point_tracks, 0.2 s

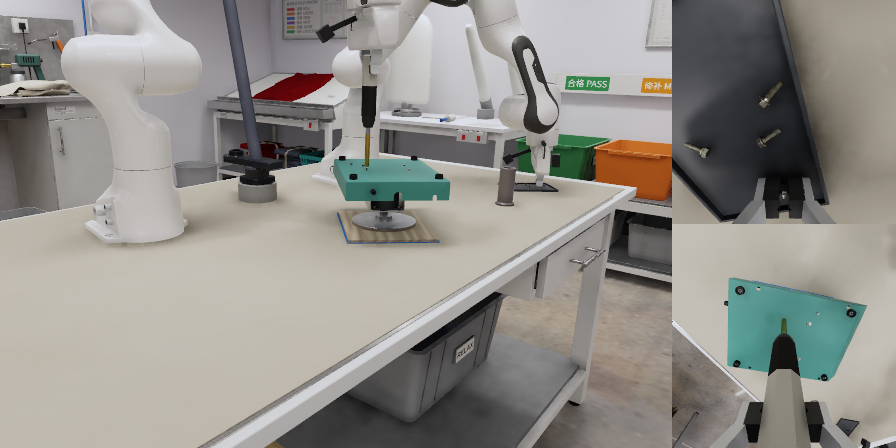R 70 -314 1116, 3 96 29, -28 -27 92, 28. L 606 -127 1658, 3 96 26, 26 -26 93, 6. Camera 345, 2 -96 -28
0: (369.1, 2.5, 1.082)
1: (373.8, 66.7, 1.094)
2: (365.7, 66.5, 1.138)
10: (541.0, 139.9, 1.627)
11: (537.9, 179.4, 1.670)
12: (538.5, 181.1, 1.646)

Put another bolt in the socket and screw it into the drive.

0: (369.2, 1.9, 1.080)
1: (371.4, 66.1, 1.105)
2: (368.0, 66.1, 1.124)
10: (540.9, 139.8, 1.627)
11: (537.9, 179.4, 1.670)
12: (538.5, 181.0, 1.647)
